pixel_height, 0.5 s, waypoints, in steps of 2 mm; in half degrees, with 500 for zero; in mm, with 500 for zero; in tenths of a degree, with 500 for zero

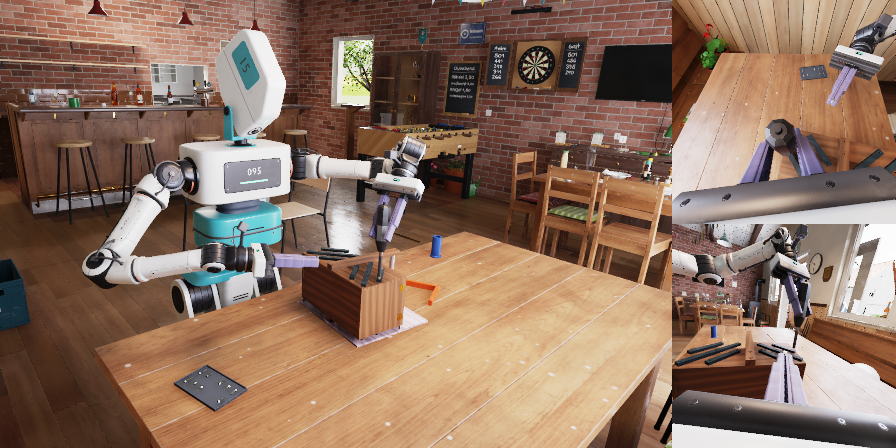R -43 465 1156, 96 11 27, 27 0 -96, 2. L 132 384 1161, -33 82 -47, -82 0 57, 34. Base. Camera 1457, 1 30 96, 100 -4 0

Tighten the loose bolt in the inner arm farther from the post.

R313261496499500501498 L380236533501500500490 B500500500
